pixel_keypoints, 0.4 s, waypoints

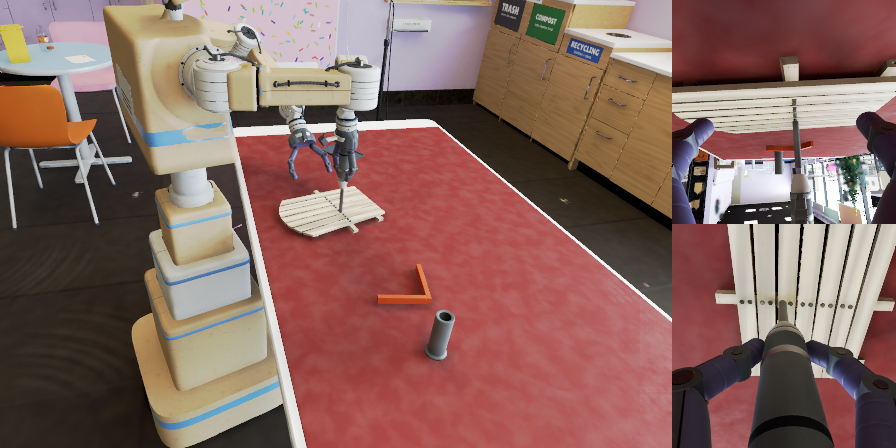R 22 -146 1318, -5 82 57, -51 -51 69, 25, tips 0 -20 145, 0 21 146. L -80 -172 1478, 30 95 -12, 88 -22 41, 109, tips 0 63 146, 0 -62 146. Base. Camera 758, 6 -83 -56

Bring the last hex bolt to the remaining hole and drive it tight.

R512373490510431499505424490t500525489i500463481 L465372500493416502456427499t500500500i500500500 B500500500
